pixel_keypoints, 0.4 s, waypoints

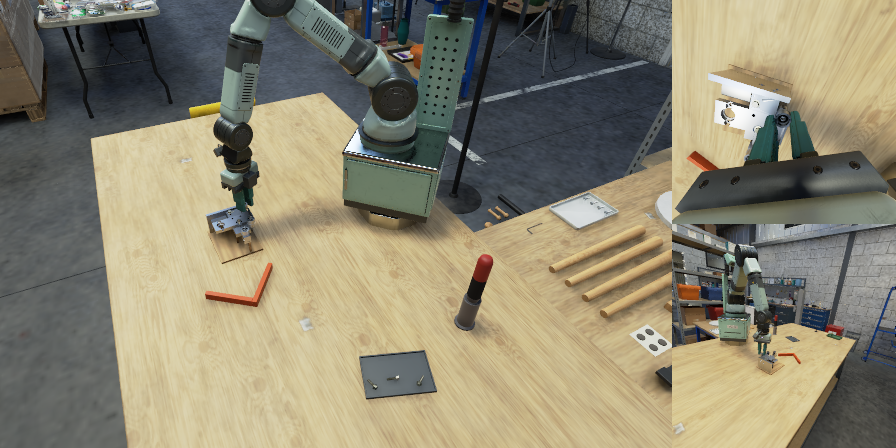R -255 -56 1194, -1 75 66, 56 -54 63, 21. Camera 841, 1 -75 -66

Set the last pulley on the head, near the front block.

R403420505406475510411470499
